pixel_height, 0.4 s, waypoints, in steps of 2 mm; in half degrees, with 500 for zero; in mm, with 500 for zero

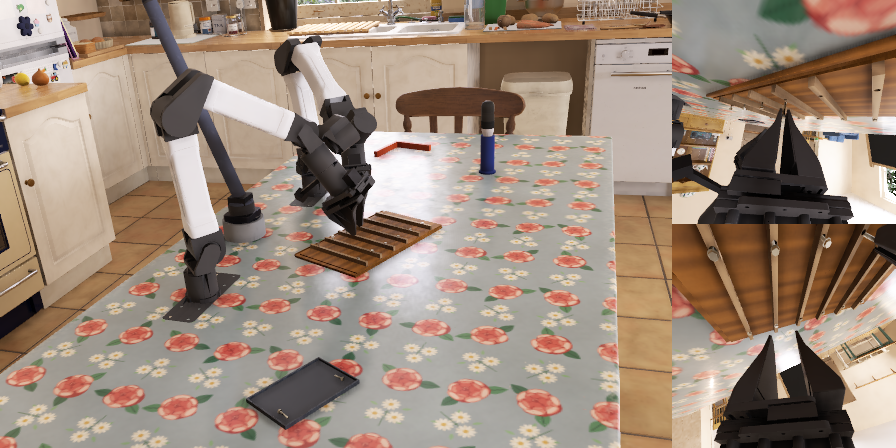R -1 560 1343, 56 83 -6, 47 -26 84, 30. L 9 586 1475, 3 71 -70, 100 -1 4, 6. Camera 1389, -3 38 92, 100 7 0

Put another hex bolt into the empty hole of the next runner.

R385251417490511513499 L357215401500500500497
